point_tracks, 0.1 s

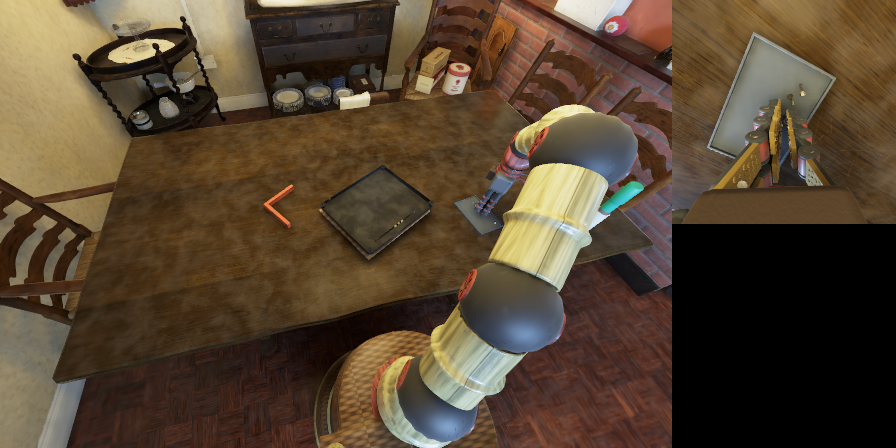R 517 -57 948, 0 58 82, 61 -65 46, 6. Base. Camera 1528, 0 -57 -82
0: (499.2, 182.8, 0.850)
1: (480.9, 209.0, 0.942)
2: (483.6, 204.4, 0.953)
base: (0.000, 0.000, 0.000)

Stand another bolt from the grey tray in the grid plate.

0: (501.4, 178.3, 0.828)
1: (482.8, 205.2, 0.921)
2: (485.2, 200.8, 0.932)
